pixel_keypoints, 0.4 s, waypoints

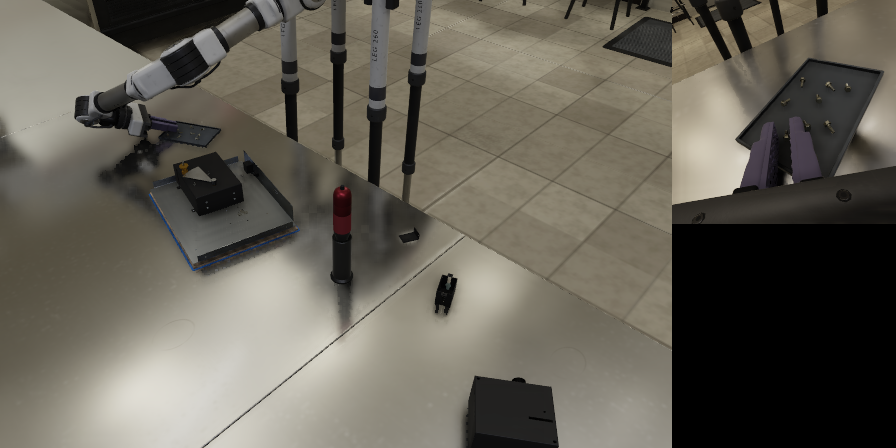R -467 -279 1635, 84 10 54, 38 59 -71, 12. Base. Camera 856, 0 -77 -64

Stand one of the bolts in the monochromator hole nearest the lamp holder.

R293342501 B500500500
